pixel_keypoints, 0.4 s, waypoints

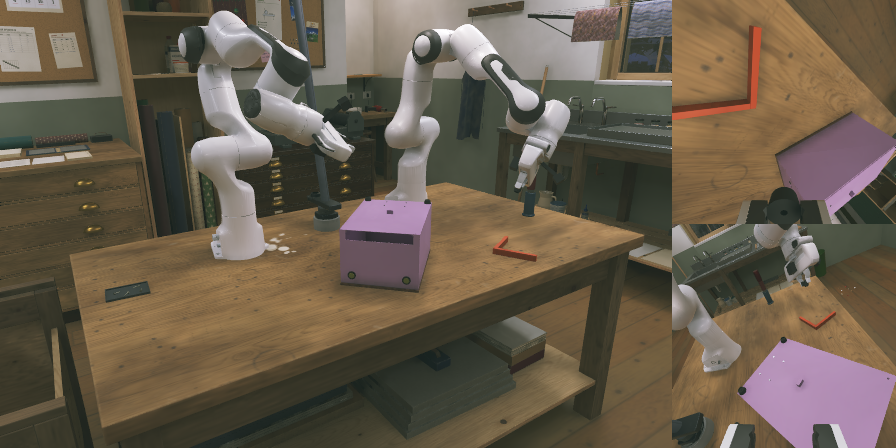R 26 -212 1270, 78 23 58, 36 59 -72, 36. L 568 -116 1496, -47 88 -2, -36 -21 -91, 20. Camera 592, -3 -95 -32

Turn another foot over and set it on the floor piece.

R505391545537376530548394538 L667377483643412470643420464
